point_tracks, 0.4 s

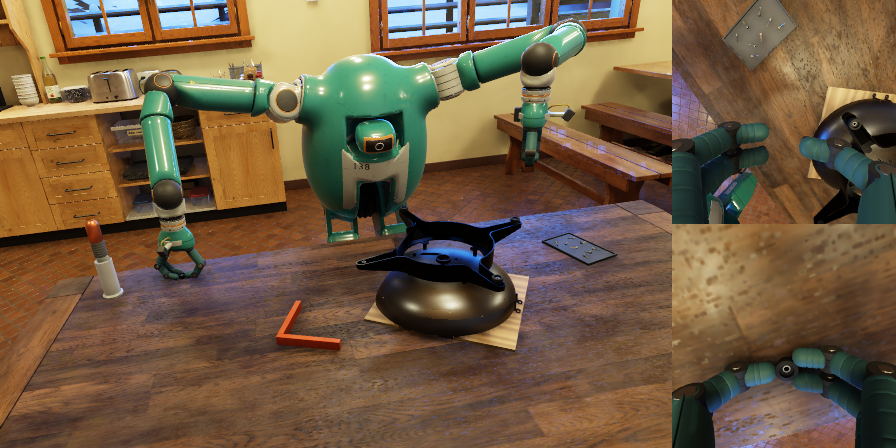R -399 142 1262, 3 91 41, -99 -2 11, 13, tips 0 -16 128, 12 15 130, -12 15 129. L 454 -140 1133, 7 91 42, -36 41 -84, 25, tips 0 22 129, 12 -21 131, -12 -20 131. Base. Camera 614, -8 -91 -41
0: (174.8, 236.0, 1.213)
1: (188.7, 277.4, 1.260)
2: (176.5, 277.0, 1.264)
3: (0.000, -0.016, 0.128)
4: (0.012, 0.015, 0.130)
5: (-0.012, 0.015, 0.129)
10: (533.1, 112.0, 1.083)
11: (528.0, 166.2, 1.114)
12: (528.5, 160.3, 1.152)
13: (0.000, 0.022, 0.129)
14: (0.012, -0.021, 0.131)
15: (-0.012, -0.020, 0.131)
base: (0.000, 0.000, 0.000)

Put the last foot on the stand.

0: (174.8, 236.0, 1.213)
1: (187.7, 277.4, 1.261)
2: (177.4, 277.1, 1.264)
3: (0.000, -0.012, 0.127)
4: (0.012, 0.013, 0.129)
5: (-0.012, 0.013, 0.129)
10: (533.1, 112.0, 1.083)
11: (528.0, 166.3, 1.114)
12: (528.5, 160.3, 1.152)
13: (0.000, 0.021, 0.129)
14: (0.012, -0.020, 0.131)
15: (-0.012, -0.020, 0.130)
